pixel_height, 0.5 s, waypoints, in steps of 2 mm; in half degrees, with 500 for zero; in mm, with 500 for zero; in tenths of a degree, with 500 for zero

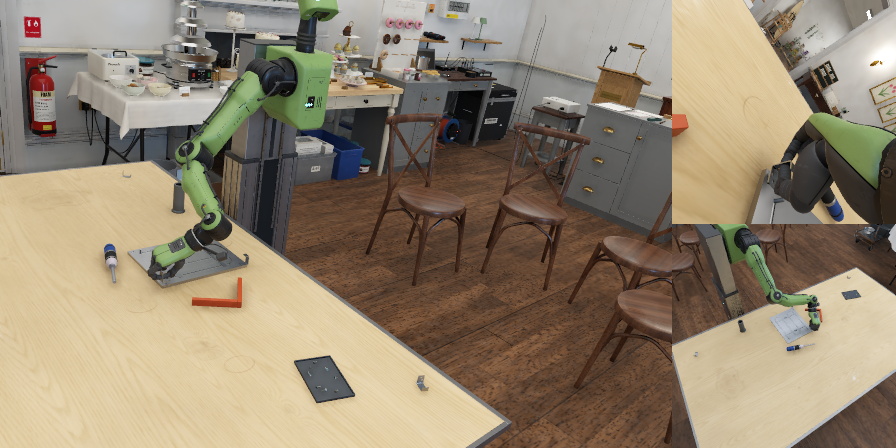R -362 871 1442, -35 91 21, -76 -15 -63, 0, tips 18 39 106, 19 50 108, 7 45 63, -10 43 56. Base. Camera 1657, 6 40 91, 99 -15 0

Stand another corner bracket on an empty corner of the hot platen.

R157279390506500501500t502509495i502492494m500500500r500500500 B500500500
